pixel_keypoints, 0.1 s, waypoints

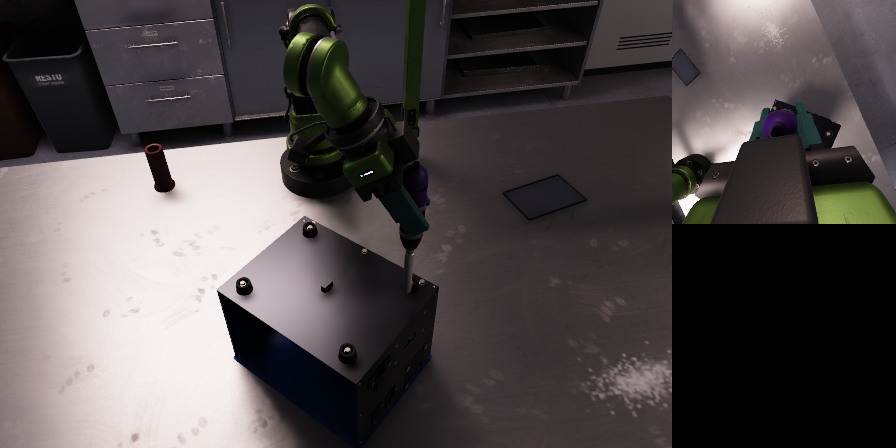R 96 -15 697, 53 66 53, -13 68 -72, 34. Camera 1587, -4 -72 -69

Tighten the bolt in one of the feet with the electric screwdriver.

R527371499577471481577487517
